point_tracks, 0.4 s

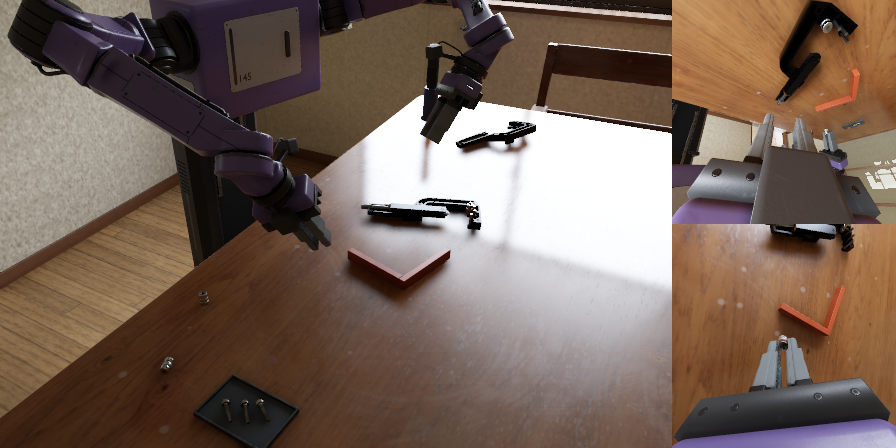R -28 23 931, 48 57 67, 88 -29 -38, 13. L 190 -179 1122, -48 85 20, 16 31 -94, 30. Camera 600, -1 -85 -53
0: (277.8, 193.2, 0.850)
1: (309.3, 239.8, 0.937)
2: (326.7, 234.2, 0.924)
10: (463.0, 78.2, 1.098)
11: (435.0, 135.0, 1.099)
12: (427.0, 130.8, 1.145)

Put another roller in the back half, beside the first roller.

0: (283.7, 184.2, 0.909)
1: (339.7, 196.6, 0.986)
2: (346.2, 190.4, 0.973)
10: (460.8, 107.1, 1.101)
11: (417.5, 141.1, 1.060)
12: (411.5, 147.4, 1.109)
